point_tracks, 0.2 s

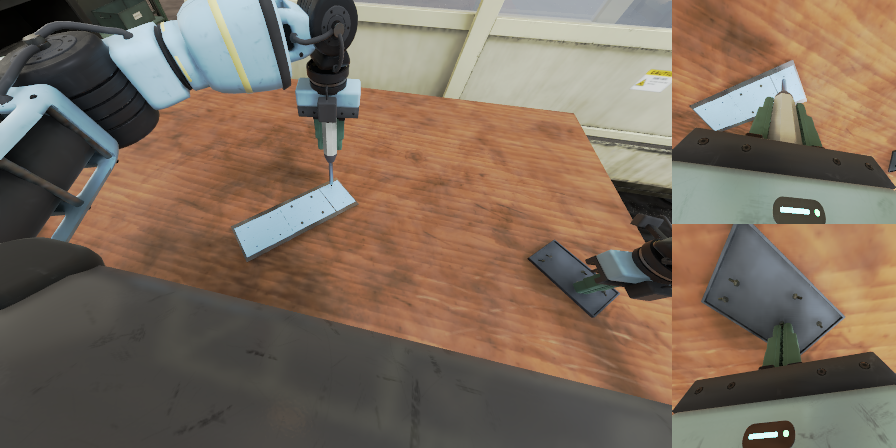R 520 132 468, 0 53 85, 99 12 -7, 2. L -13 -178 490, 0 53 85, 100 5 -3, 30. Base. Camera 1245, 0 -53 -85
0: (653.0, 265.0, 0.366)
1: (578.3, 285.5, 0.469)
2: (589.4, 287.0, 0.467)
10: (327.4, 83.8, 0.388)
11: (340.5, 142.1, 0.489)
12: (317.9, 141.2, 0.491)
base: (0.000, 0.000, 0.000)

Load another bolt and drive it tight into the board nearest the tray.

0: (659.1, 263.2, 0.359)
1: (582.3, 284.5, 0.462)
2: (592.7, 285.8, 0.460)
10: (327.4, 83.1, 0.387)
11: (337.0, 141.6, 0.489)
12: (321.3, 141.0, 0.490)
